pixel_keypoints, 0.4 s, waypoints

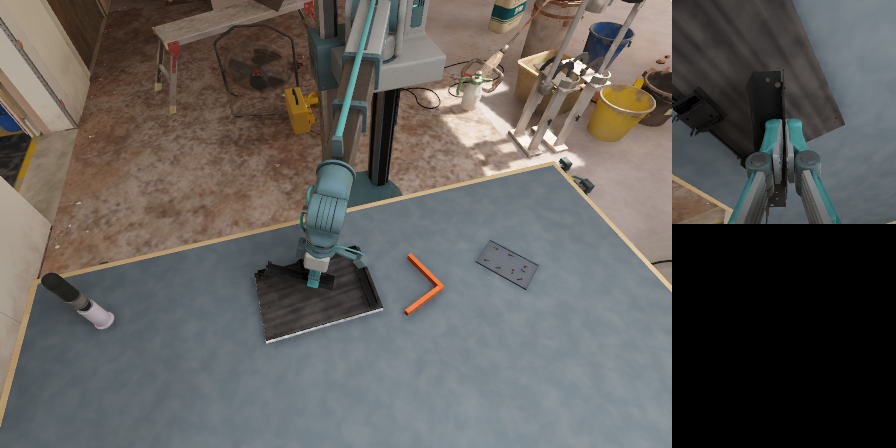R -53 133 866, -15 66 73, -18 71 -68, 2. Base. Camera 909, -3 -61 -79

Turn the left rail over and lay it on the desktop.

R451568488454605490450611499
